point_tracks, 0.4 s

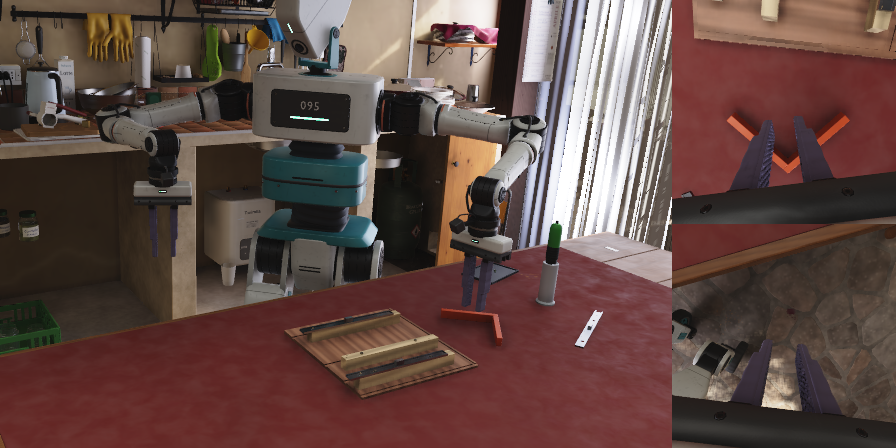R -408 64 1721, -5 96 29, -98 1 -20, 30. L 309 178 1628, -6 95 29, -71 -25 66, 26. Base. Camera 702, 5 -95 -29
0: (162.4, 201.1, 1.687)
1: (174.1, 249.7, 1.726)
2: (152.3, 250.0, 1.716)
10: (478.8, 251.7, 1.593)
11: (464.1, 298.9, 1.643)
12: (481.2, 305.3, 1.613)
base: (0.000, 0.000, 0.000)

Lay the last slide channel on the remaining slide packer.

0: (162.4, 201.1, 1.687)
1: (174.1, 249.8, 1.726)
2: (152.3, 250.0, 1.716)
10: (520.6, 252.2, 1.612)
11: (504.5, 299.0, 1.661)
12: (523.0, 304.9, 1.634)
